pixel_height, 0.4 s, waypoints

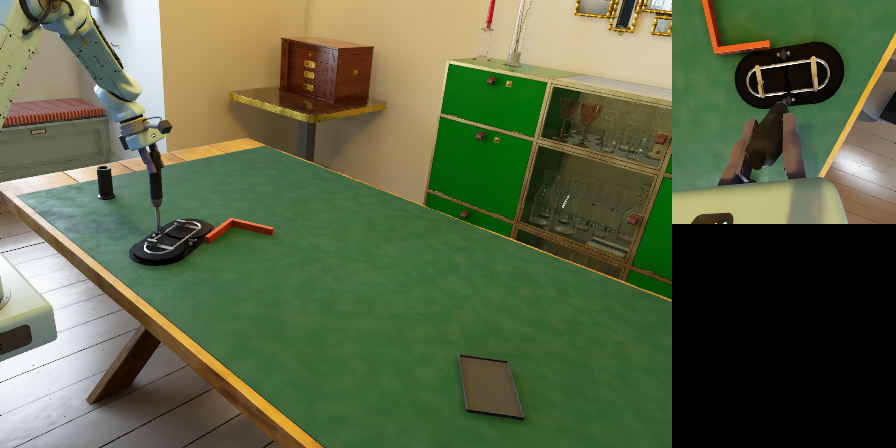R -410 447 1223, 37 92 -9, -22 0 -98, 28. Base. Camera 640, 3 42 91, 100 -8 0

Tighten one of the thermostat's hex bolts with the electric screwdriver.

R152168188501500500472 B500500500
